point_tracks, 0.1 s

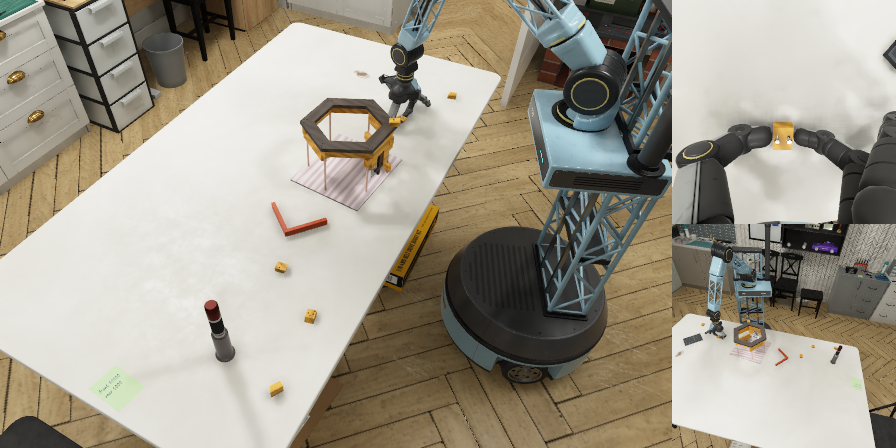R 238 -379 1920, 3 65 76, 65 -59 48, 25, tips 0 -27 157, 30 125 157, 0 22 160, -30 125 157. Base. Camera 1154, 0 -68 -73
0: (402.8, 91.2, 1.828)
1: (396.8, 122.0, 1.909)
2: (404.2, 115.8, 1.930)
3: (0.000, -0.027, 0.157)
4: (0.030, 0.125, 0.157)
5: (0.000, 0.022, 0.160)
6: (-0.030, 0.125, 0.157)
base: (0.000, 0.000, 0.000)

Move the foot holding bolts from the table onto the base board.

0: (402.9, 91.8, 1.830)
1: (397.6, 122.0, 1.912)
2: (403.9, 116.7, 1.930)
3: (0.000, -0.024, 0.158)
4: (0.030, 0.124, 0.157)
5: (0.000, 0.017, 0.160)
6: (-0.030, 0.124, 0.157)
